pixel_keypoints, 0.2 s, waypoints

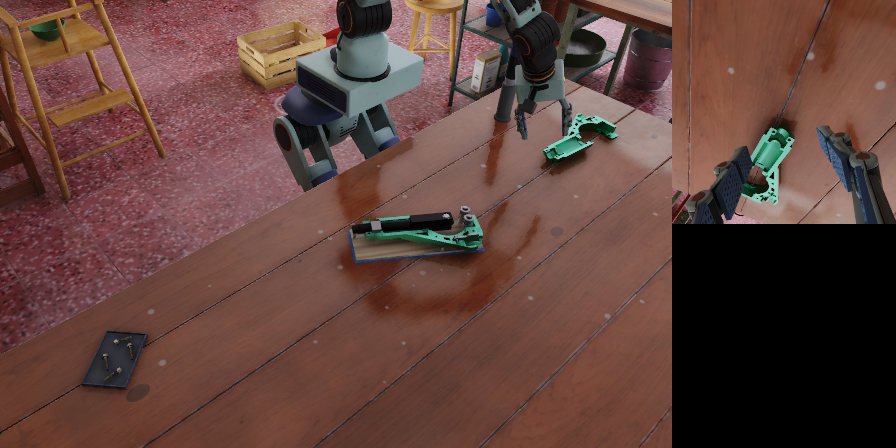R 480 -219 1346, 34 52 79, -93 4 38, 76. Base. Camera 880, 0 -74 -68

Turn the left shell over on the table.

R708301511734354508691353514
